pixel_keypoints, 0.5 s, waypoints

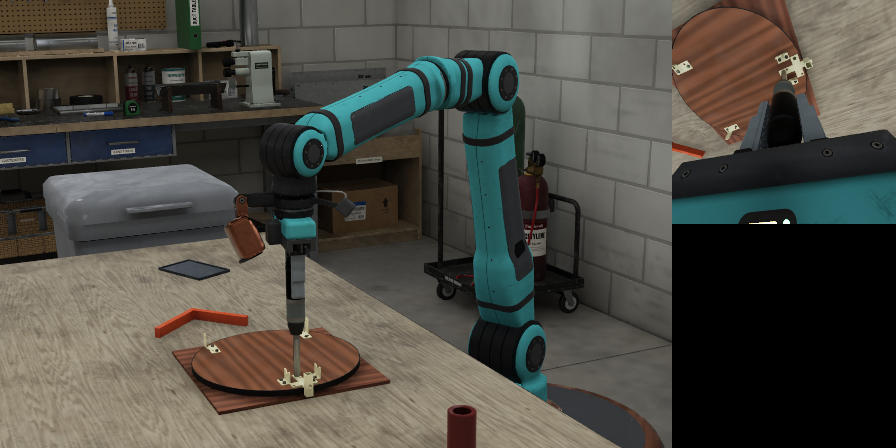R -66 103 1613, 1 98 22, 24 21 -95, 31. Camera 644, -2 -97 -23

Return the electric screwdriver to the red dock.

R456465496456568493461577499
